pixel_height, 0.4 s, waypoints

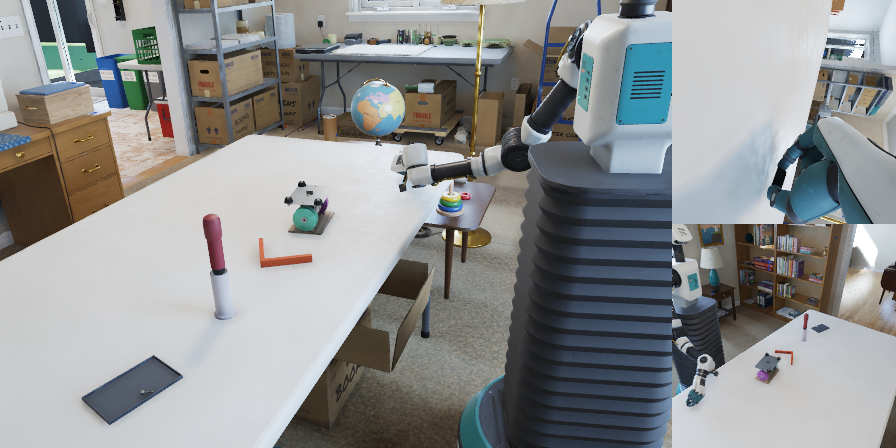R 232 664 1778, 50 60 62, -78 0 63, 9, tips 15 30 124, 15 63 125, 7 45 63, -10 43 56, -22 42 51. Base. Camera 682, -2 43 90, 100 4 0

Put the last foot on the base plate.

R410174016504500497491t501511497i502490497m500500500r499500500l501499500 B500500500
